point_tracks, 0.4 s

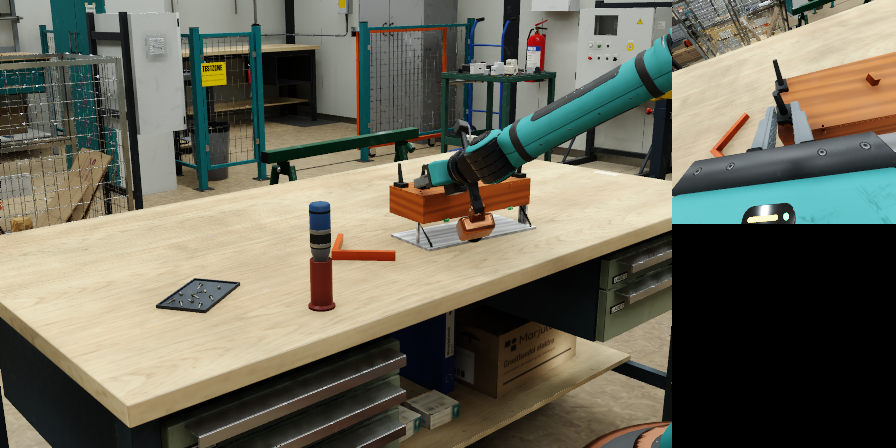R 189 -90 1688, -47 16 86, 86 -14 50, 21. Camera 505, -2 -96 -26
0: (458.4, 168.3, 1.584)
1: (416.3, 181.9, 1.678)
2: (431.6, 179.7, 1.698)

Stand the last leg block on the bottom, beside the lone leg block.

0: (459.1, 170.9, 1.588)
1: (420.0, 183.7, 1.685)
2: (427.3, 182.5, 1.695)
